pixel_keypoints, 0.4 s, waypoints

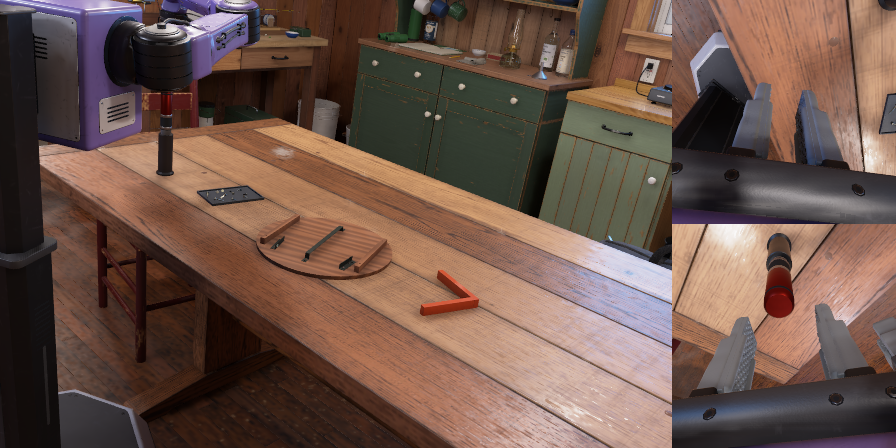R -439 -395 1744, -21 90 37, 2 39 -92, 52. L -550 -270 1648, -12 92 38, 95 -1 32, 24. Base. Camera 639, 12 -92 -38

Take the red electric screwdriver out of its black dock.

R332202503329268502330276504 L276262500 B500500500
